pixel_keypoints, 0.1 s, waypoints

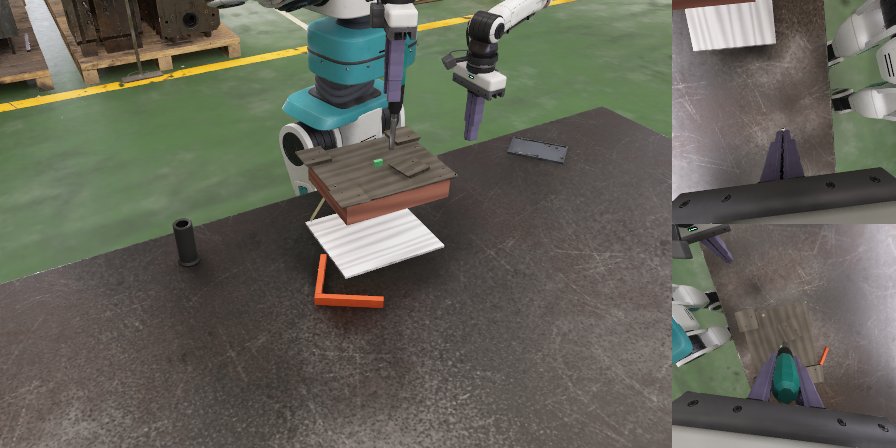R 105 -249 1104, 0 80 59, 9 59 -80, 27. L 327 -217 1428, 1 80 60, -48 -52 71, 2. Base. Camera 802, 0 -81 -59

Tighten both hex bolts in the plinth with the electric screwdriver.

R570197517571287510563297521 L639296500631363498635367502 B500500500
